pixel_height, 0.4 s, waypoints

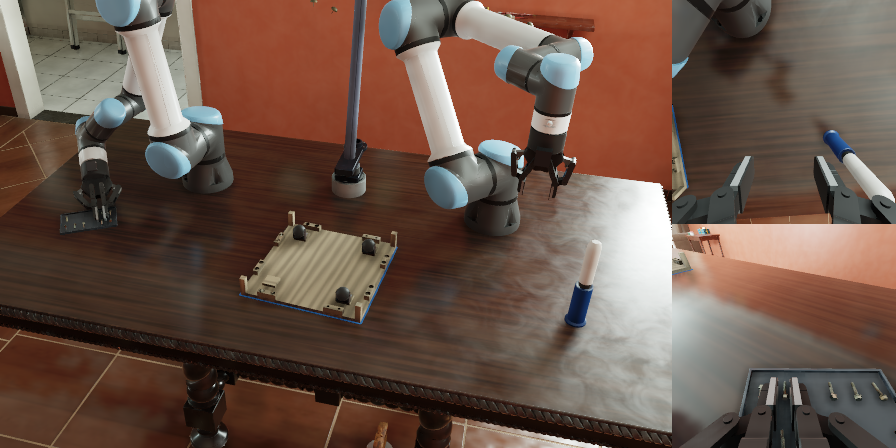R -638 1050 1603, 25 50 -83, -96 0 -29, 11. L 448 799 1325, 0 100 0, 94 0 -33, 56. Camera 1075, 0 56 83, 100 -1 0

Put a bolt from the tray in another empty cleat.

R099211025500500500494 L536187276
